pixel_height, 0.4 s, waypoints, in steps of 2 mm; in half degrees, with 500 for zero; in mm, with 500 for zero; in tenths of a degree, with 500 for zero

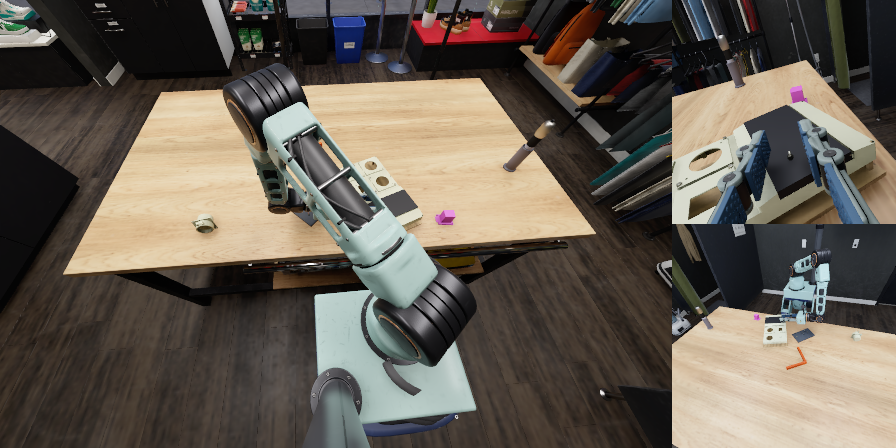R 111 582 411, 98 19 9, 9 0 -100, 35. Base. Camera 1429, 0 87 50, 100 0 0

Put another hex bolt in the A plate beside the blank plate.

R370203423500500500497 B500500500
